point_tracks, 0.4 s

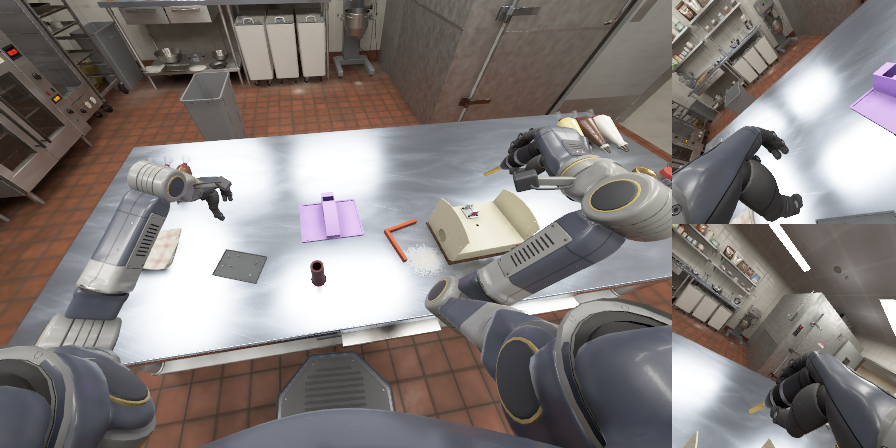R 385 -136 478, 11 -1 99, 14 -99 -2, 27, tips 15 26 124, 24 68 125, 7 69 125, -10 43 56, -22 42 51. L -329 -50 660, 0 59 81, 7 80 -59, 58, tips 15 -10 124, 23 -84 125, 7 -83 125, -10 -41 66, -21 -39 59. Base. Camera 674, 1 -59 -80
0: (567.7, 138.6, 0.358)
1: (513.9, 170.2, 0.478)
2: (517.3, 148.2, 0.477)
3: (0.015, 0.026, 0.124)
4: (0.024, 0.068, 0.125)
5: (0.007, 0.069, 0.125)
6: (-0.010, 0.043, 0.056)
7: (-0.022, 0.042, 0.051)
10: (203.9, 174.8, 0.563)
11: (220.2, 216.4, 0.637)
12: (226.1, 196.2, 0.683)
13: (0.015, -0.010, 0.124)
14: (0.023, -0.084, 0.125)
15: (0.007, -0.083, 0.125)
16: (-0.010, -0.041, 0.066)
17: (-0.021, -0.039, 0.059)
base: (0.000, 0.000, 0.000)

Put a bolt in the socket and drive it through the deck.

0: (572.5, 139.9, 0.359)
1: (517.9, 167.8, 0.479)
2: (520.4, 152.6, 0.478)
3: (0.019, 0.056, 0.113)
4: (0.022, 0.054, 0.120)
5: (0.006, 0.053, 0.118)
6: (-0.011, 0.043, 0.056)
7: (-0.021, 0.042, 0.051)
10: (206.3, 174.1, 0.561)
11: (222.1, 215.9, 0.635)
12: (228.0, 195.7, 0.681)
14: (0.023, -0.083, 0.125)
15: (0.007, -0.084, 0.126)
16: (-0.010, -0.041, 0.065)
17: (-0.021, -0.040, 0.059)
base: (-0.004, 0.028, 0.064)
